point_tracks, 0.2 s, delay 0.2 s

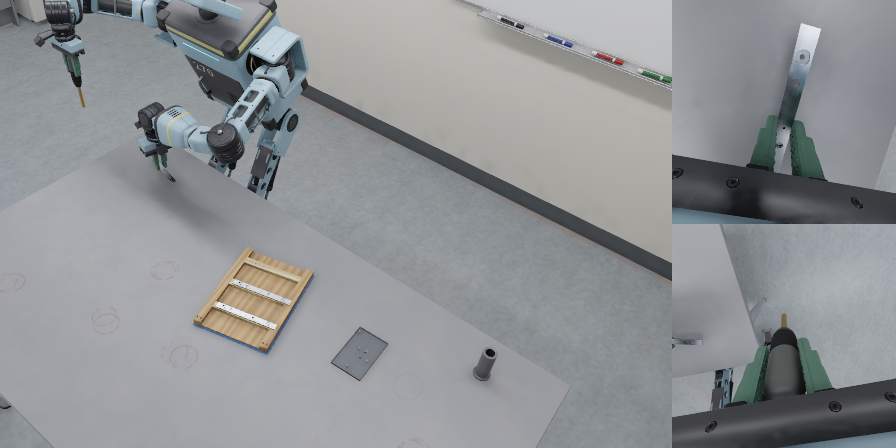R -892 -524 2111, -6 71 70, -80 -46 39, 31. L -611 -206 2165, -7 71 70, 79 -40 48, 15. Base. Camera 2212, 7 -71 -70
0: (64.5, 36.8, 2.027)
1: (77.8, 71.9, 2.101)
2: (68.3, 66.6, 2.121)
10: (155.3, 136.3, 2.080)
11: (164.6, 162.3, 2.173)
12: (155.3, 165.9, 2.156)
base: (0.000, 0.000, 0.000)

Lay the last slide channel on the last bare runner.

0: (64.6, 36.5, 2.027)
1: (75.0, 70.1, 2.107)
2: (71.2, 68.0, 2.115)
10: (166.4, 141.7, 2.035)
11: (173.3, 168.8, 2.124)
12: (168.2, 171.1, 2.114)
